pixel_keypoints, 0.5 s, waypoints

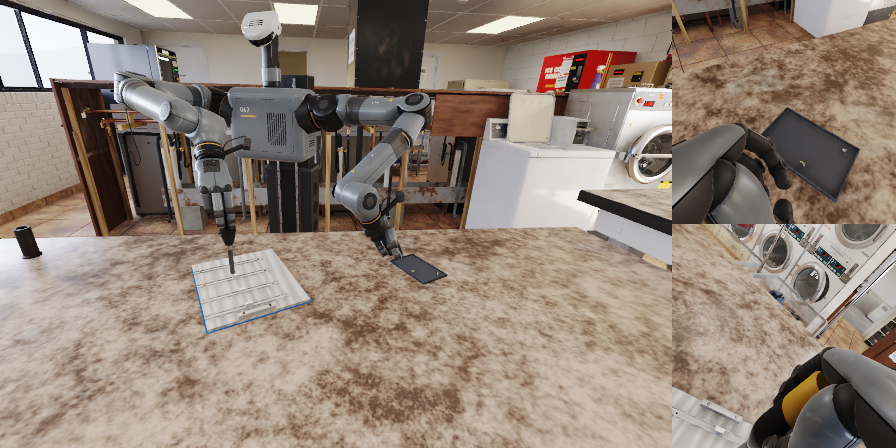R -249 -12 704, 1 93 36, 33 33 -88, 27, tips 17 27 123, 26 70 125, 6 69 124, -14 42 56. L 177 98 862, 47 88 -4, -10 1 -99, 1, tips 17 -34 107, 25 -59 109, 6 -44 75, -13 -40 67. Base. Camera 1245, 2 -92 -38

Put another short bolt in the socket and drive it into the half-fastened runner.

R361423490370498482369505501t504533487i500483495m499484494r500500500 L566496468582552521578550509t500500500i500500500m500500500r500500500
